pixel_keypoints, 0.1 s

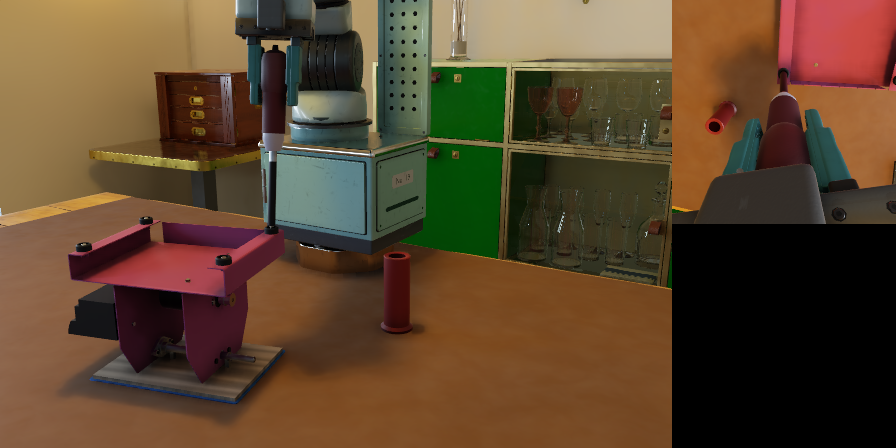R -79 -165 875, -4 99 13, -100 -5 7, 36. Camera 417, -2 -97 -26

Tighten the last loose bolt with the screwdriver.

R435163484453309491416308490
